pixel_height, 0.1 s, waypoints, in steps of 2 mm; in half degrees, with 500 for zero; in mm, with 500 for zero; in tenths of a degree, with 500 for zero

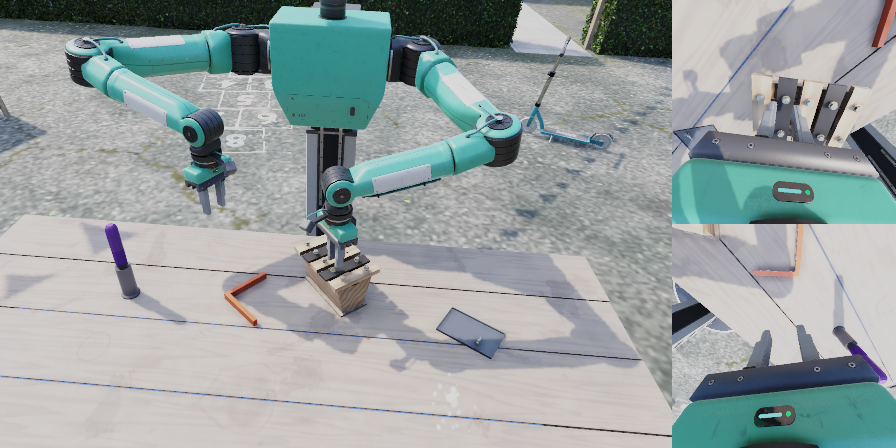R -278 649 951, 0 100 0, -56 0 -83, 37. L 28 737 865, 1 100 0, -52 0 85, 22. Base. Camera 1659, 2 59 81, 100 -4 0

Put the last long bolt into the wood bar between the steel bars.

R213204505500500500500 L337255466500484498500 B500500500
